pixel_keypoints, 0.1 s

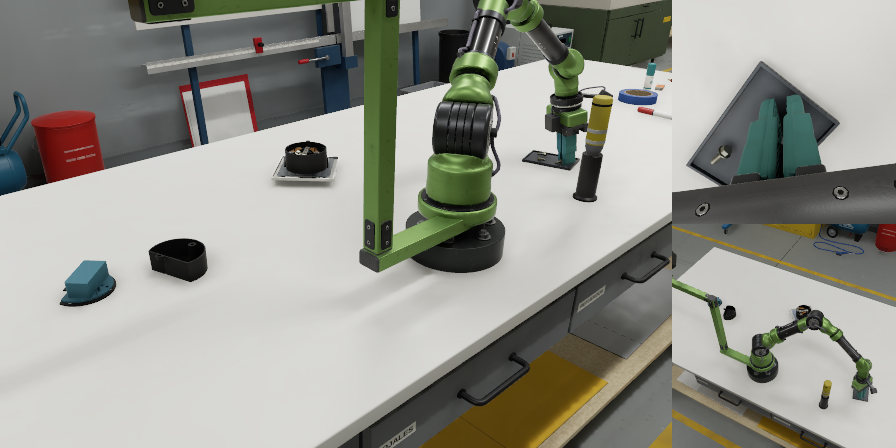R 543 -157 1407, 19 86 47, 23 43 -87, 8. Camera 1269, -2 -90 -44

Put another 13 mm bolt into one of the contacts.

R728326499726396497730400502
